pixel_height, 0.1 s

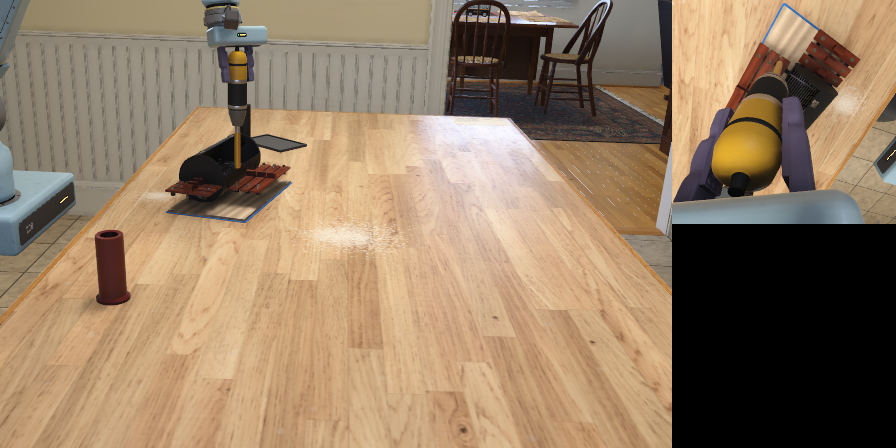R -189 230 1422, 12 96 -24, -87 -1 -49, 36. Base. Camera 488, 1 34 94, 100 -3 0

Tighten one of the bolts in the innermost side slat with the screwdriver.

R226073259500500500464
